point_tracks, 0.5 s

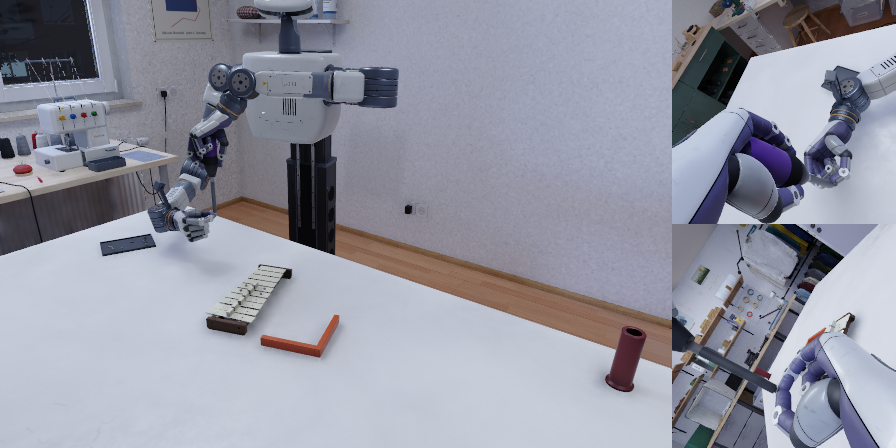R -319 -21 1290, 99 -15 -7, -1 38 -93, 0, tips 18 39 106, 19 51 108, 7 45 63, -10 43 56, -22 42 51. L -325 -158 1236, 0 93 37, 99 -6 14, 27, tips 15 -23 124, 24 -65 125, 6 -65 125, -10 -44 56, -22 -42 51. Base. Camera 617, 1 -93 -38
0: (173.3, 221.7, 1.299)
1: (217.2, 213.8, 1.299)
2: (215.4, 216.5, 1.281)
3: (0.018, 0.039, 0.106)
4: (0.019, 0.051, 0.108)
5: (0.007, 0.045, 0.063)
6: (-0.010, 0.043, 0.056)
7: (-0.022, 0.042, 0.051)
10: (204.0, 114.5, 1.191)
11: (218.2, 161.4, 1.239)
12: (199.4, 162.1, 1.233)
13: (0.015, -0.023, 0.124)
14: (0.024, -0.065, 0.125)
15: (0.006, -0.065, 0.125)
16: (-0.010, -0.044, 0.056)
17: (-0.022, -0.042, 0.051)
base: (0.000, 0.000, 0.000)

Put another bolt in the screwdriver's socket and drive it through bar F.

0: (173.3, 221.3, 1.299)
1: (217.2, 213.4, 1.299)
2: (215.4, 216.1, 1.281)
3: (0.021, 0.058, 0.094)
4: (0.023, 0.033, 0.094)
5: (0.006, 0.045, 0.064)
7: (-0.021, 0.042, 0.051)
10: (203.9, 114.3, 1.193)
11: (215.0, 161.1, 1.241)
12: (202.4, 161.7, 1.235)
13: (0.017, -0.058, 0.110)
14: (0.022, -0.050, 0.120)
15: (0.006, -0.051, 0.119)
17: (-0.021, -0.042, 0.051)
